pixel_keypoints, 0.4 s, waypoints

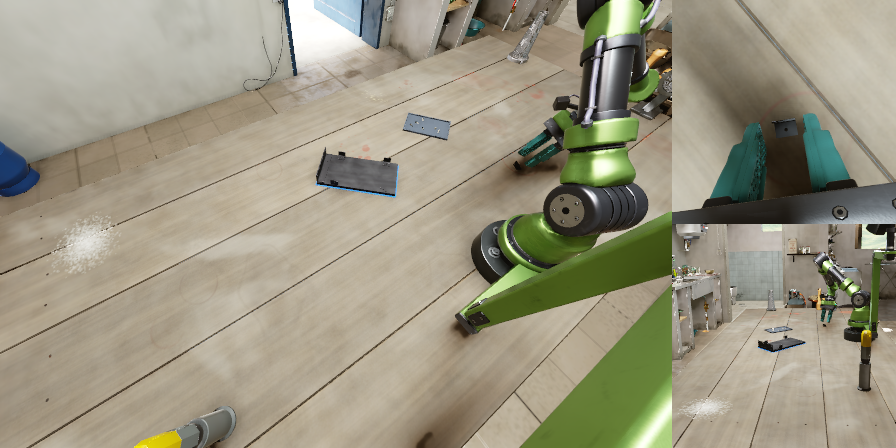R 553 -193 691, -42 49 77, -5 -86 51, 34. Camera 531, 0 -52 -85

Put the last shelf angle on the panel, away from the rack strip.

R738351504693409507686392500
